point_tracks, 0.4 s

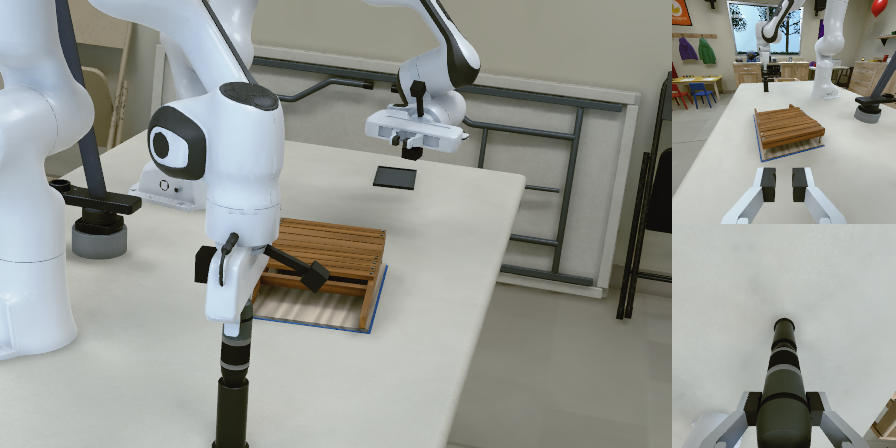R -121 113 1314, -8 93 35, -14 33 -93, 37. L 131 -165 2127, -44 34 -83, -89 -22 39, 14. Camera 751, 8 -94 -34
0: (241.4, 224.2, 1.272)
1: (241.6, 305.7, 1.340)
2: (231.3, 324.7, 1.287)
10: (423.3, 124.9, 2.227)
11: (393.1, 138.9, 2.133)
12: (408.6, 142.1, 2.120)

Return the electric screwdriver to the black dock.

0: (241.5, 224.5, 1.273)
1: (244.4, 302.3, 1.352)
2: (229.6, 329.6, 1.275)
10: (423.3, 124.9, 2.227)
11: (393.1, 138.9, 2.134)
12: (408.6, 142.1, 2.120)
